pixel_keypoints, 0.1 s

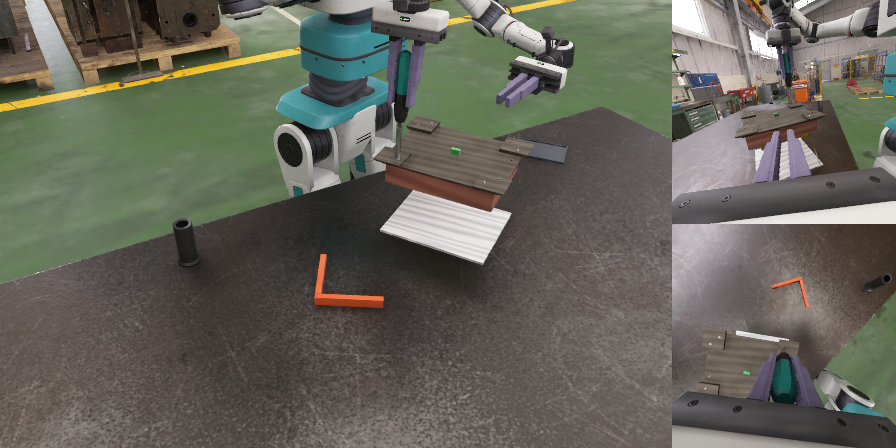R 126 -241 1130, -4 84 54, -88 -29 38, 27. L 394 -290 1371, -69 53 -49, -72 -41 56, 13. Base. Camera 802, 0 -81 -59

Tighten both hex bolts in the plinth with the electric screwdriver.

R571213498569310504560308492 L694281500661310500673316500 B500500500
